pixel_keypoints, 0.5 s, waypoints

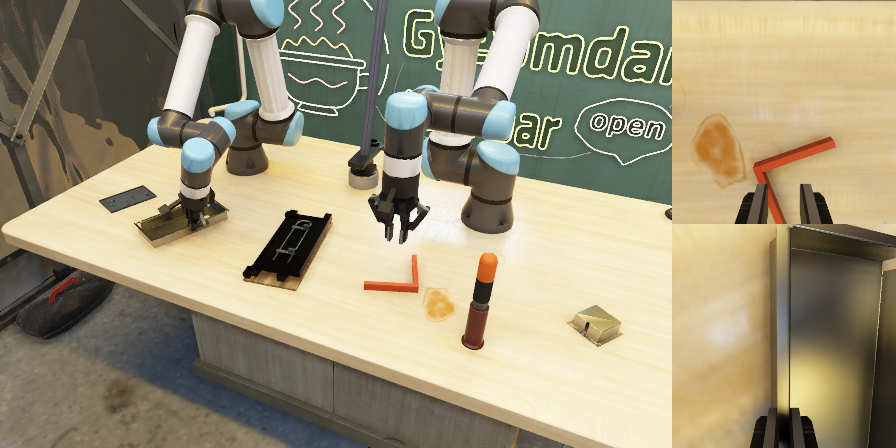R -402 -3 1429, -26 59 76, -60 -72 35, 6. L 131 16 1103, 0 84 54, -90 -23 36, 21. Camera 811, 0 -84 -54

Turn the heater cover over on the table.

R358447492357493493354486491 L563437500
